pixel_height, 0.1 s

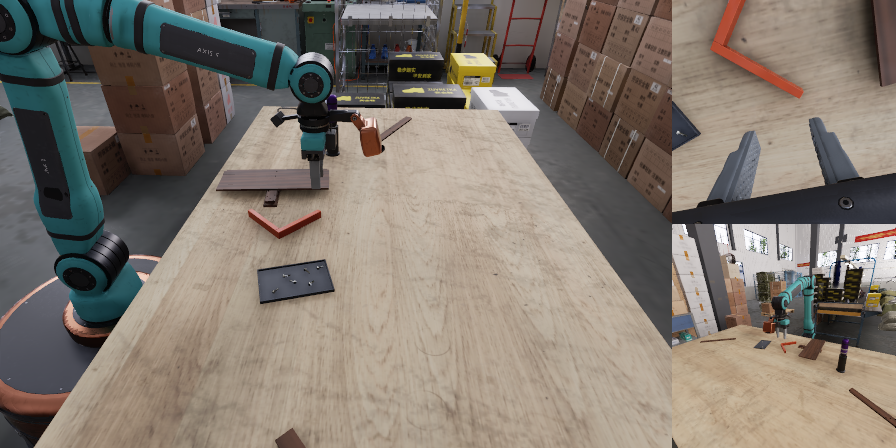R -48 445 813, 0 100 1, 8 -1 100, 46. Base. Camera 572, -1 58 82, 100 1 0

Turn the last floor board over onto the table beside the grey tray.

R313193122499510500503 B500500500
